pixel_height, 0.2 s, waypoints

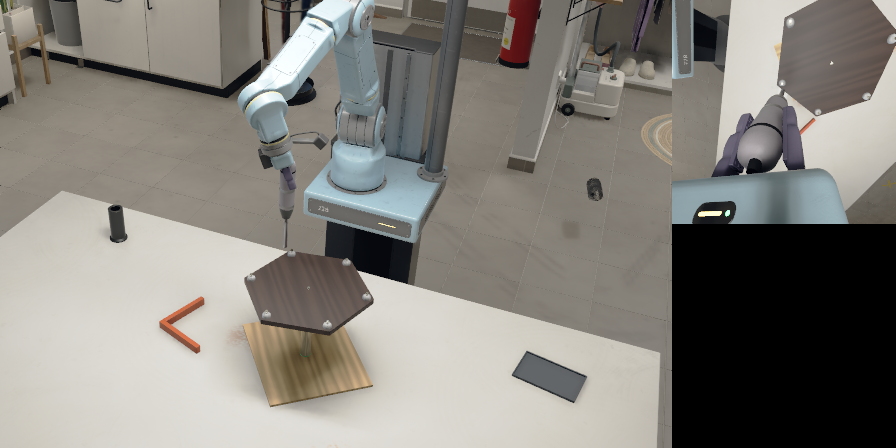R -47 865 1445, 31 95 5, 16 0 -99, 34. Base. Camera 1266, 3 56 83, 100 -6 0

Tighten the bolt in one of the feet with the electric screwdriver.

R291181402500500500466
